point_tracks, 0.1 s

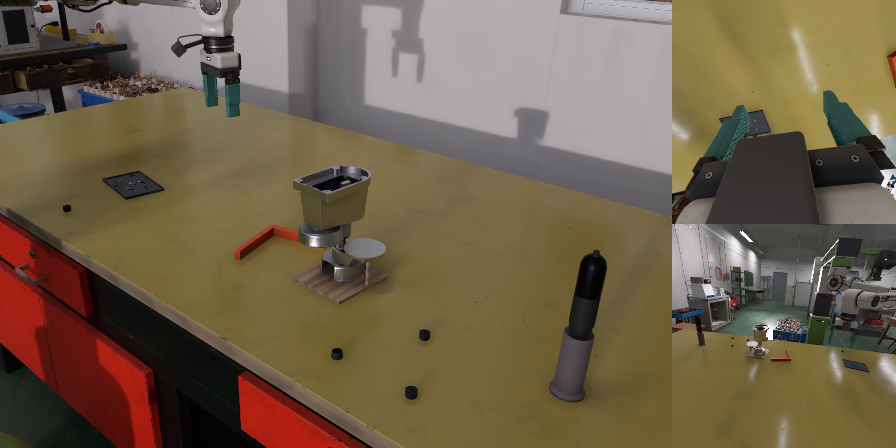R -256 -266 1439, -2 90 43, 59 35 -73, 94. Base. Camera 1346, 2 -90 -43
0: (217.8, 50.7, 1.388)
1: (209.9, 99.6, 1.481)
2: (233.1, 110.7, 1.398)
base: (0.000, 0.000, 0.000)

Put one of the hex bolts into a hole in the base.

0: (200.3, 55.9, 1.396)
1: (187.3, 105.2, 1.479)
2: (220.9, 114.5, 1.416)
